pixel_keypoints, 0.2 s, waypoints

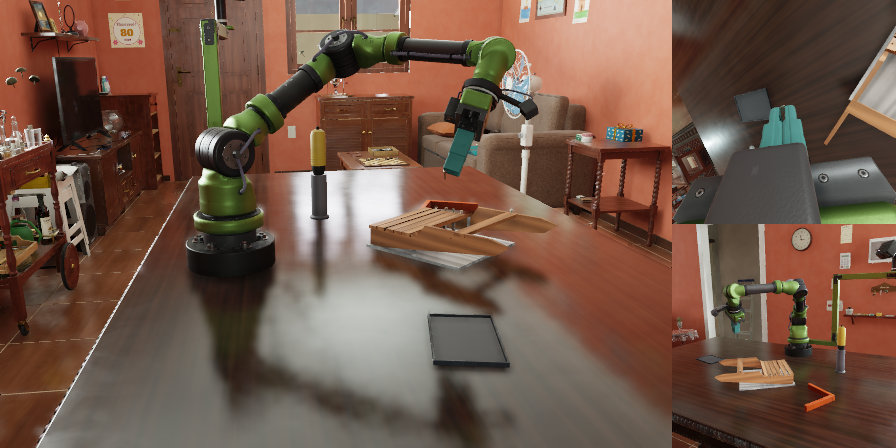R 200 -98 1021, -38 91 -16, 16 23 96, 5. Camera 382, -2 -96 -27

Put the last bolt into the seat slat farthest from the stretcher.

R635315516614405522612409517
